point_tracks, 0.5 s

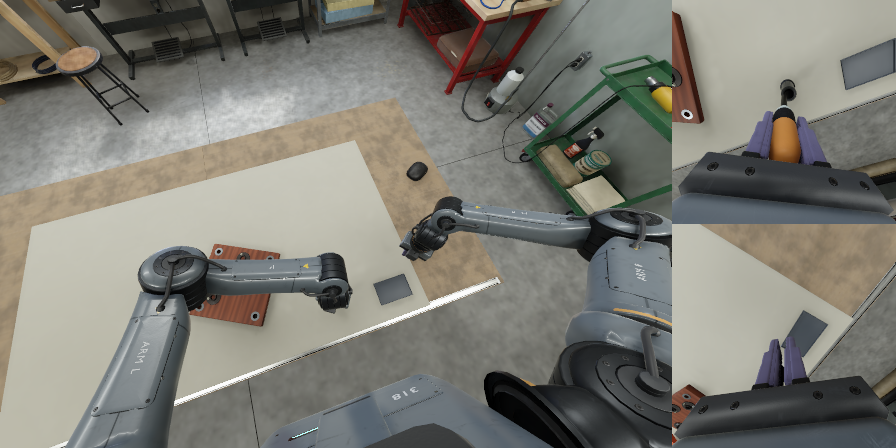R 260 106 811, -1 36 93, 84 50 -19, 9. L -7 244 743, 0 35 94, 97 23 -9, 31. Base. Camera 1024, 0 -36 -93
0: (418.8, 242.9, 0.699)
1: (403.3, 250.1, 0.813)
2: (410.6, 254.3, 0.808)
10: (332.5, 294.6, 0.631)
11: (340.5, 298.5, 0.741)
12: (325.5, 294.4, 0.745)
base: (0.000, 0.000, 0.000)

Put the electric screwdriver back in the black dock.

0: (418.4, 243.4, 0.699)
1: (402.9, 250.4, 0.813)
2: (410.3, 254.7, 0.808)
10: (331.9, 295.0, 0.630)
11: (335.5, 297.5, 0.742)
12: (329.6, 295.9, 0.743)
base: (0.000, -0.011, 0.028)
